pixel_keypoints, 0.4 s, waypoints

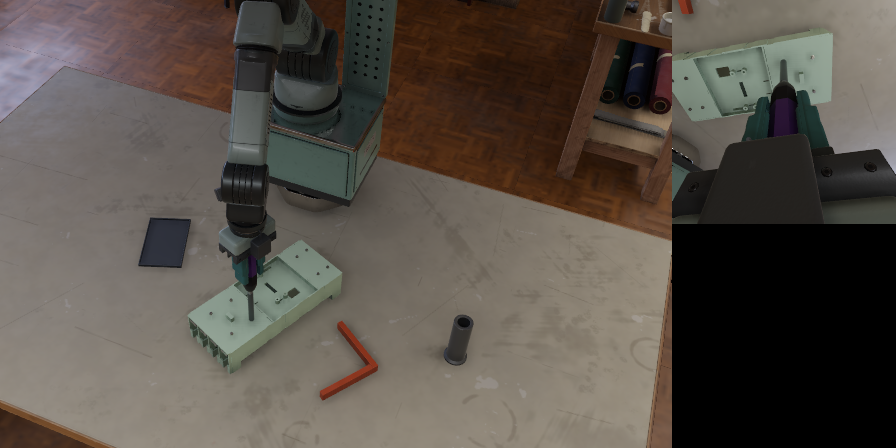R -162 88 1475, -5 70 71, -70 49 -52, 27. Camera 1347, 4 -70 -72

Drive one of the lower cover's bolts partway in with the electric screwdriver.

R411500500417563496409571506
